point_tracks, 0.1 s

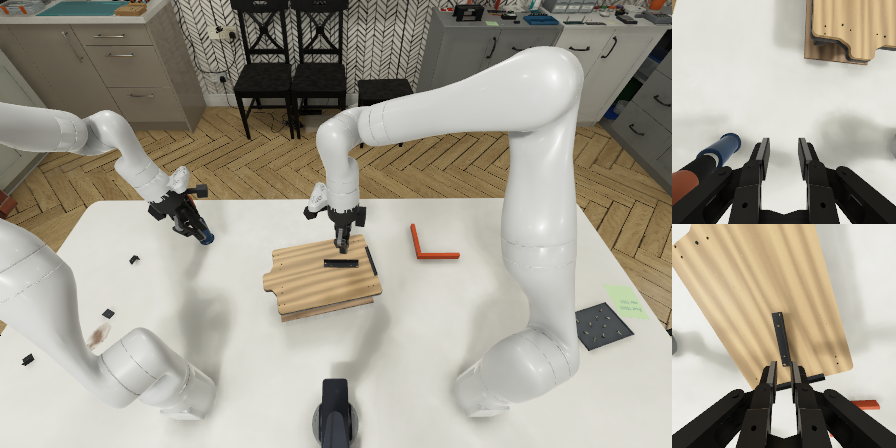R 21 51 797, 3 73 69, 19 -68 71, 15. L -377 14 833, 32 64 70, 26 65 -71, 32. Camera 1581, 0 -63 -77
0: (342.2, 207.6, 0.715)
1: (341.8, 247.5, 0.785)
2: (344.1, 237.7, 0.810)
10: (166.3, 197.3, 0.749)
11: (196.7, 234.4, 0.814)
12: (197.9, 221.8, 0.851)

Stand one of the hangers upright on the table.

0: (341.1, 215.2, 0.708)
1: (340.7, 251.0, 0.789)
2: (340.9, 240.1, 0.811)
10: (150.0, 197.9, 0.751)
11: (180.1, 234.4, 0.822)
12: (179.0, 222.3, 0.857)
